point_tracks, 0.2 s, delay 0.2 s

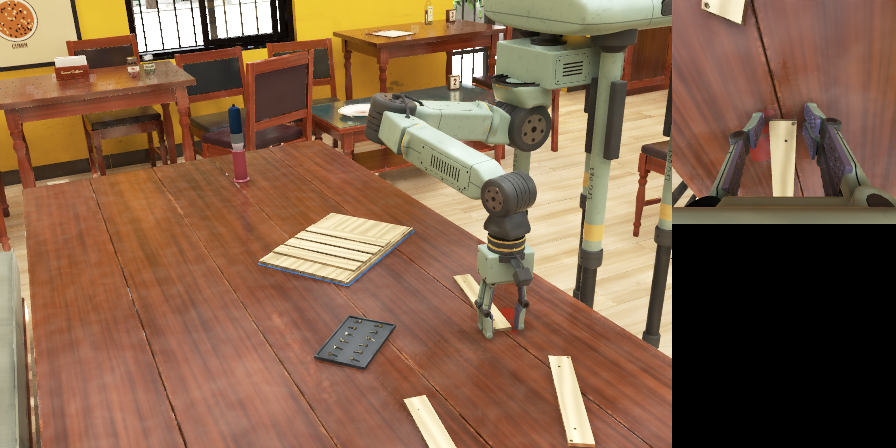R 299 176 1262, 5 92 39, -98 11 -14, 50. Base. Camera 690, -5 -92 -39
0: (504.3, 260.9, 1.216)
1: (519.9, 318.3, 1.268)
2: (482.7, 323.5, 1.257)
base: (0.000, 0.000, 0.000)

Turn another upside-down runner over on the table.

0: (504.3, 260.8, 1.216)
1: (513.3, 319.2, 1.266)
2: (489.3, 322.5, 1.259)
